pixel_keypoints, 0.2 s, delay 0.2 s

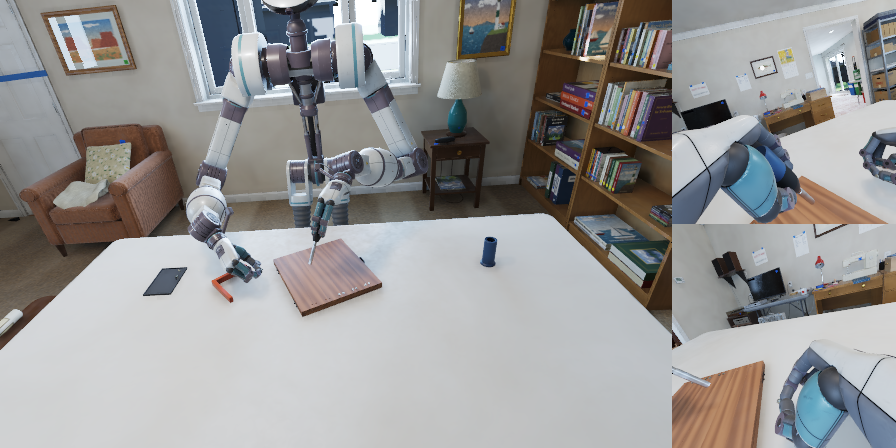R -245 161 1201, 80 52 32, 5 46 -89, 0, tips 24 49 133, 28 65 136, 9 55 84. L -50 19 1164, -26 96 13, 9 -11 99, 21, tips 22 -37 153, 34 -80 155, 9 -75 154. Base. Camera 760, -9 -87 -49

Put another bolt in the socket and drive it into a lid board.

R411560472446572485447577486t501504498i500497499m500500500 L493452500484506493482508506t505470489i497523492m500505498 B500500500
